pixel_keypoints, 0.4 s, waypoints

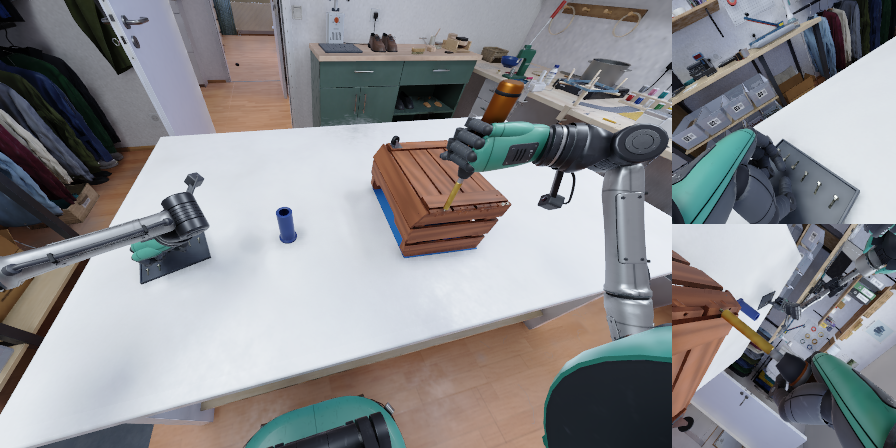R 208 -158 421, -49 -57 66, -86 43 -26, 0, tips 34 64 102, 20 39 66, 6 37 67, -9 34 62, -22 32 59. L -398 64 542, -18 49 85, 98 4 18, 1, tips 17 -35 107, 18 -59 108, 7 -44 74, -10 -40 66, -21 -39 59. Base. Head -14 37. Camera 1243, 4 -67 -74

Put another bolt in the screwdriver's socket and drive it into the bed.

R671411506611371504603376505t500500500i500508490m500509492r499510492l501507489 L309502500i500500500m499500499r500500499l500500500 B500500500
